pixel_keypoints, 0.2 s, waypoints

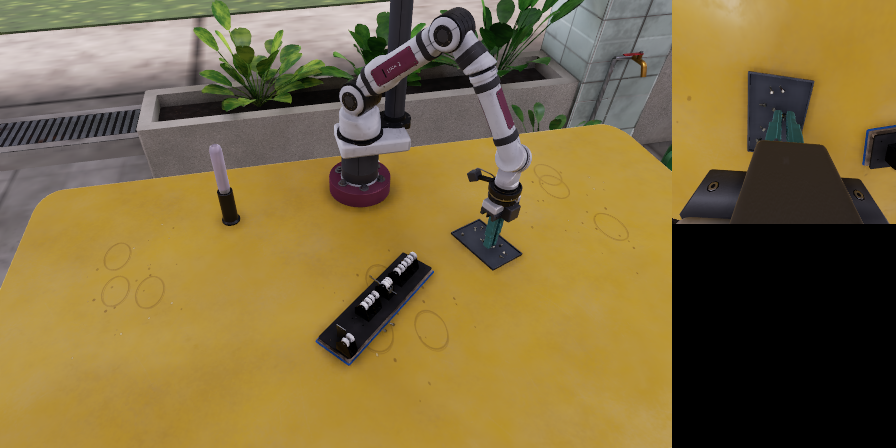R 370 41 1162, 3 73 68, -83 40 -39, 6. Camera 860, -2 -73 -68

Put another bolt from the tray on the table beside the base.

R656485471648540471642545474
